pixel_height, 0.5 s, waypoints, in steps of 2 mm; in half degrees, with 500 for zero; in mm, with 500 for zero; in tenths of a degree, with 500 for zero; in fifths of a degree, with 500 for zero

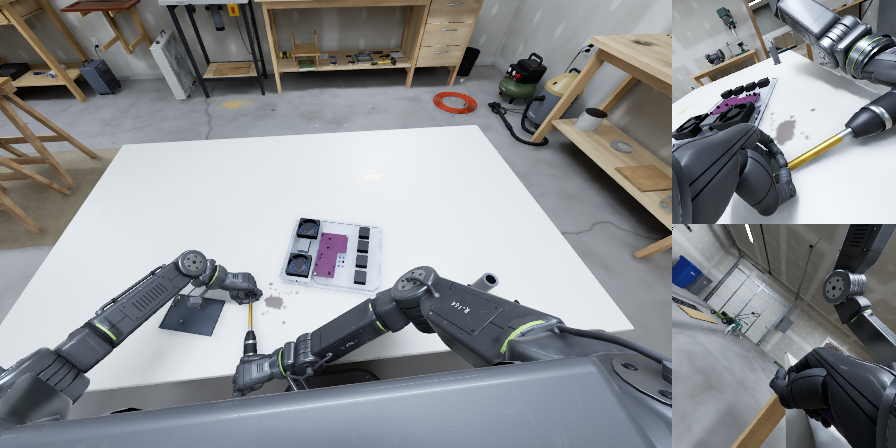R -232 703 24, -56 81 -18, -80 -58 -14, 0, tips 30 55 86, 17 32 57, 5 30 59, -7 24 57, -18 24 56. L -244 696 224, 11 94 -31, -95 0 -32, 0, tips 14 -33 89, 16 -47 91, 6 -37 53, -9 -36 47, -19 -35 43. Base. Head -6 54. Camera 1453, 0 81 59, 100 0 0

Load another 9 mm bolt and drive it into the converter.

R238389378500500500500t498502499i500505489m500508484r499511486l499511482 L250301378500500500501t500501500i500499500m500500500r500500500l500500500 B500500500 E500500
